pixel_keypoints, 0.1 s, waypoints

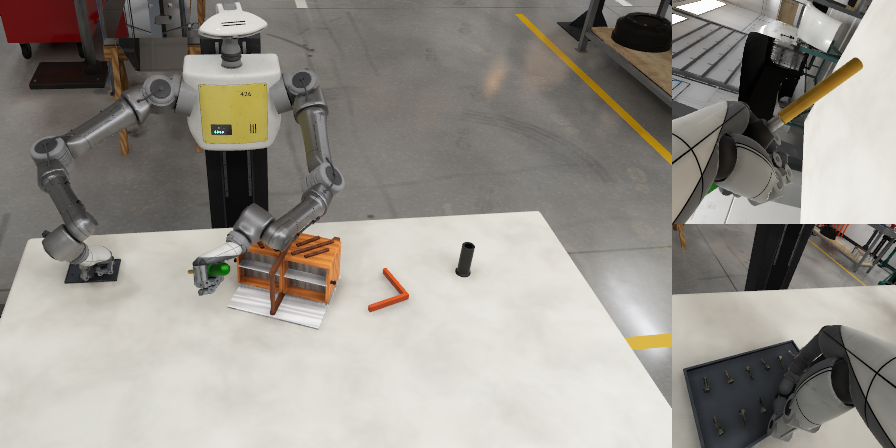R -714 151 1943, -24 72 65, 68 -35 64, 0, tips 18 40 122, 19 62 124, 7 47 80, -11 43 71. L -325 185 1644, -7 99 -10, 85 11 51, 0, tips 22 -64 115, 22 -41 73, 6 -40 73, -10 -36 68. Base. Camera 1333, 5 -80 -60

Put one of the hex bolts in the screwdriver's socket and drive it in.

R259531497t500499501i499501500m500500500r500500500 L375536500374607500367607500t502492494i501493486m500491488r500489491 B500500500
